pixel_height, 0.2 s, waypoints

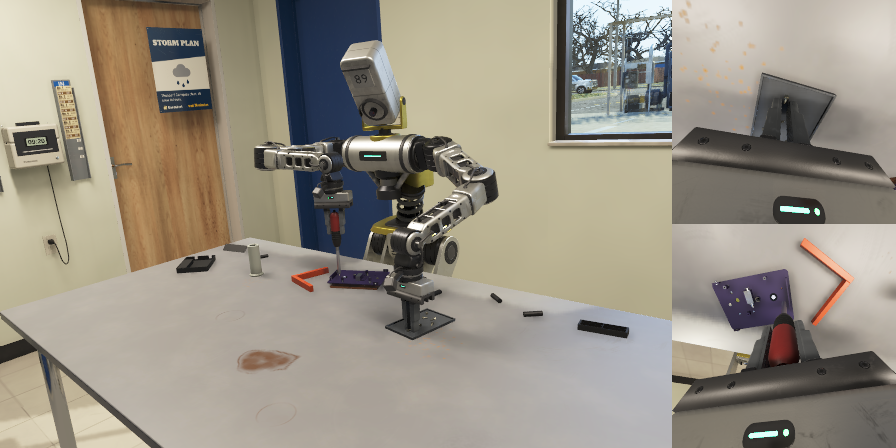R -33 383 1554, -1 100 -1, -96 0 29, 30. L 137 534 1152, 0 100 0, -64 0 77, 9. Base. Camera 549, -2 23 97, 100 9 0

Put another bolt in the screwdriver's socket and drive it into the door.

R335229165500500500490 L411325014500500500491 B500500500
